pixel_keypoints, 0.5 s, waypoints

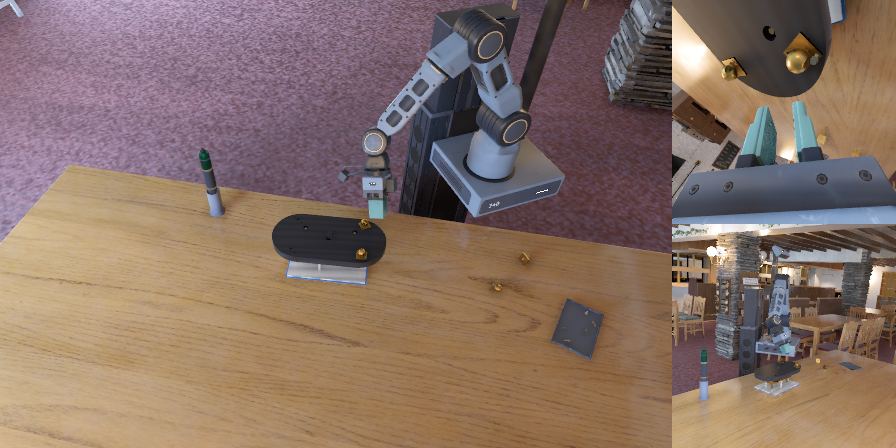R 113 -31 1290, 6 96 28, 34 -29 90, 21. Base. Camera 1088, 1 -68 -73

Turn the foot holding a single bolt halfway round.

R537421488543488503537477507 B500500500
